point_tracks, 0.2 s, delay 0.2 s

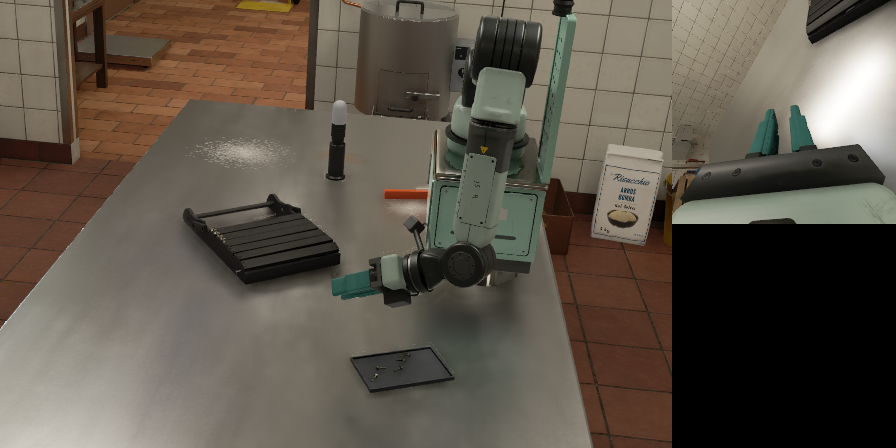R 13 107 1570, -87 22 44, 49 26 83, 20. Camera 874, 6 -90 -42
0: (407.9, 273.4, 1.517)
1: (336.7, 285.0, 1.553)
2: (348.4, 290.0, 1.587)

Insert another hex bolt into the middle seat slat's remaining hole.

0: (446.7, 278.9, 1.547)
1: (380.2, 311.3, 1.535)
2: (379.2, 305.1, 1.575)
